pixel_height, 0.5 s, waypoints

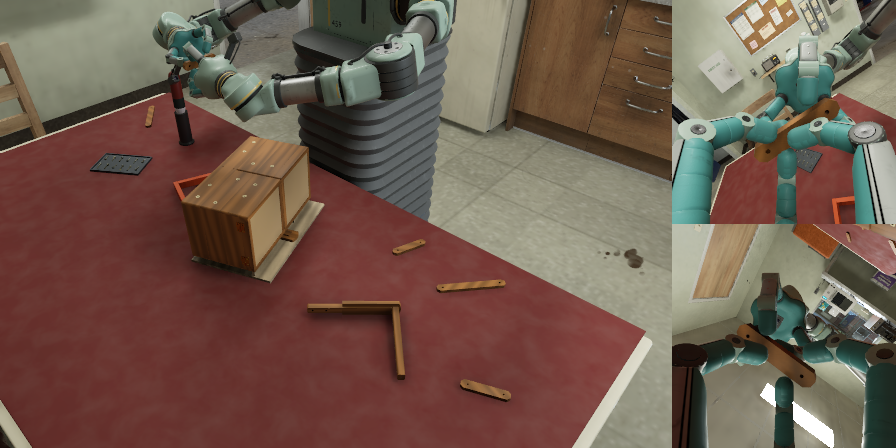R -302 457 1195, 50 -1 -86, 86 3 50, 34, tips 0 -25 133, 23 14 133, -21 12 133. L -317 455 1177, -61 1 79, 79 5 61, 15, tips 0 12 129, 16 -6 131, -16 -6 131. Base. Camera 835, 0 61 79, 100 1 0

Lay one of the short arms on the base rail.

R203060378497505501497t500501500i498499500m500500500 L194062379500500500485t500501500i492501496m508501496
